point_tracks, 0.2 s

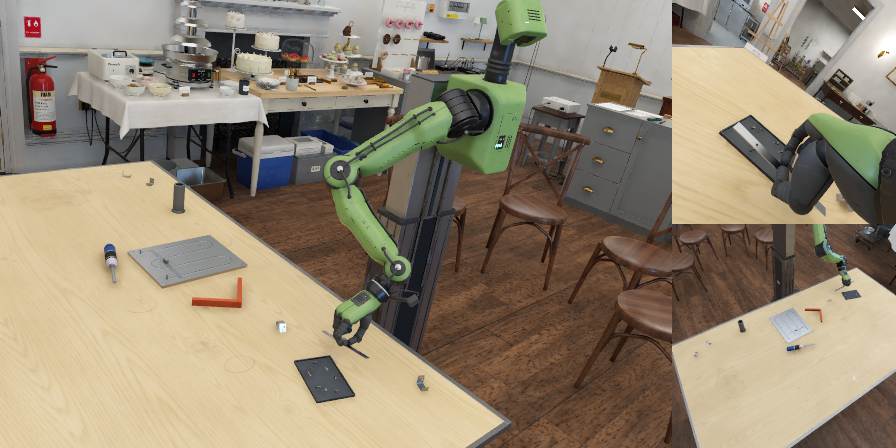R 20 293 1441, -30 91 30, -78 -5 -63, 0, tips 20 35 106, 20 53 108, 6 45 62, -10 43 55. Base. Camera 1657, 15 -90 -40
0: (358.6, 301.2, 1.405)
1: (346.5, 343.9, 1.447)
2: (340.1, 344.6, 1.434)
3: (0.020, 0.035, 0.106)
4: (0.020, 0.053, 0.108)
5: (0.006, 0.045, 0.062)
6: (-0.010, 0.043, 0.055)
base: (0.000, 0.000, 0.000)

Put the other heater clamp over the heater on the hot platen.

0: (359.0, 301.1, 1.404)
1: (347.0, 343.8, 1.447)
2: (340.6, 344.5, 1.434)
3: (0.020, 0.042, 0.103)
4: (0.021, 0.047, 0.104)
6: (-0.010, 0.043, 0.056)
base: (-0.050, 0.000, 0.000)
